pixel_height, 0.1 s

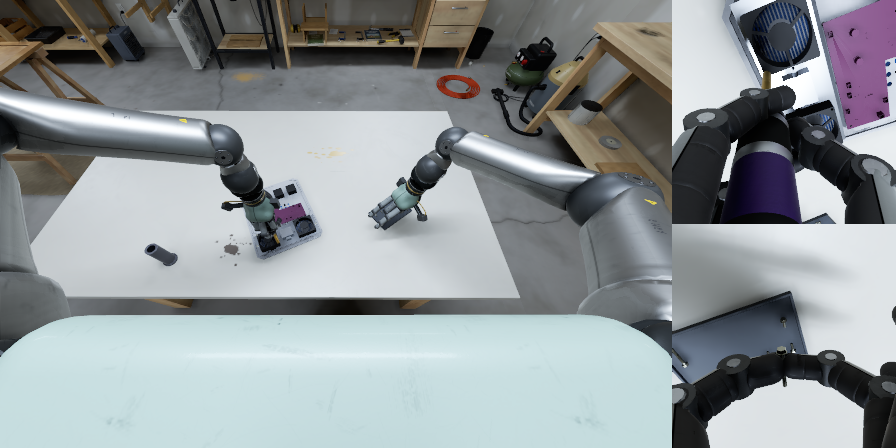R 200 666 421, -21 98 1, -89 -19 -42, 0, tips 0 -8 129, 23 78 145, 0 6 130, -23 78 145. L -200 602 346, 3 100 6, 0 -6 100, 24, tips 0 9 144, 23 -2 146, 0 -33 146, -23 10 139. Base. Head 0 60. Camera 749, 0 87 50, 100 0 0

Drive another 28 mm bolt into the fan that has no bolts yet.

R391216086490536504501t500504497i500500500m500493497r500500500 L271223144500500500485t500482491i500500500m500527491r500501499 B500500500
